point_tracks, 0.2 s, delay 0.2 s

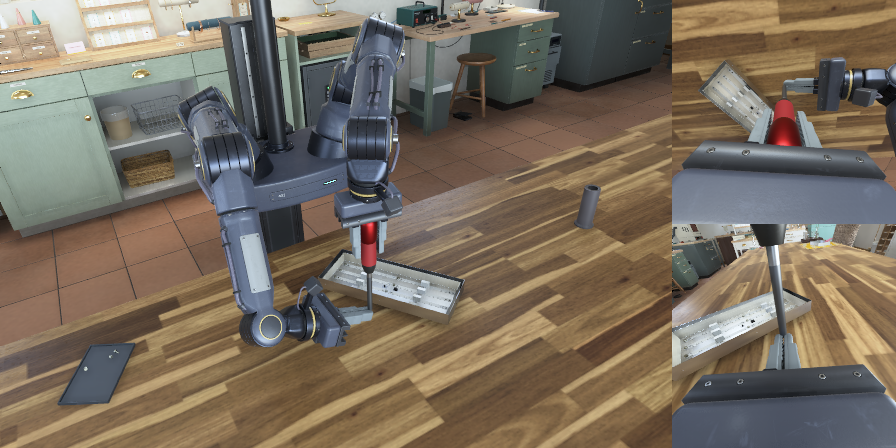R 59 182 990, 85 -1 52, 47 45 -76, 1. L 60 45 913, 4 82 57, -95 21 -23, 35. Base. Camera 742, -6 -85 -53
0: (312.0, 319.8, 0.927)
1: (361.3, 309.8, 0.998)
2: (366.7, 316.0, 0.982)
10: (366.9, 192.2, 0.844)
11: (353.2, 250.3, 0.906)
12: (380.7, 243.8, 0.919)
base: (0.000, 0.000, 0.000)

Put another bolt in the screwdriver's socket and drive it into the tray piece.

0: (312.3, 320.2, 0.928)
1: (359.6, 308.0, 1.004)
2: (368.9, 318.6, 0.977)
10: (366.9, 191.9, 0.844)
11: (355.6, 249.4, 0.907)
12: (378.2, 244.1, 0.918)
